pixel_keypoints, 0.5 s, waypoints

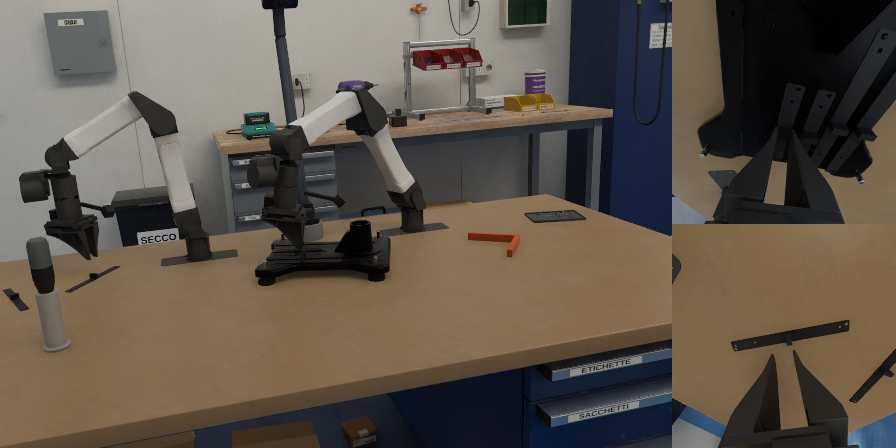R -601 73 1534, 7 96 26, -31 27 -91, 22. L -89 48 1538, -9 95 29, -9 28 -96, 16. Camera 1251, -6 -96 -26

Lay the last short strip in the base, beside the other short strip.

R248472500262539500251547500 L468457501463530503464525497
